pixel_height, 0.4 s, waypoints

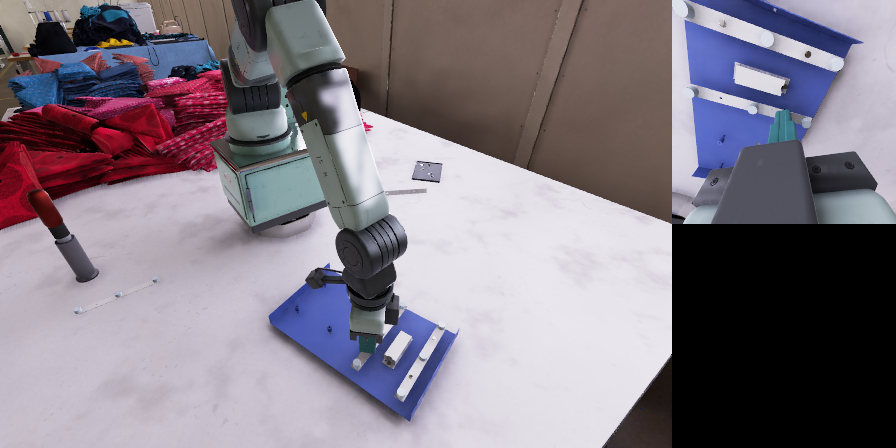R 40 503 347, 1 100 0, -17 0 -99, 0. Camera 553, -2 58 82, 100 3 0

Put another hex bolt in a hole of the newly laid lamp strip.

R366344048500589501501
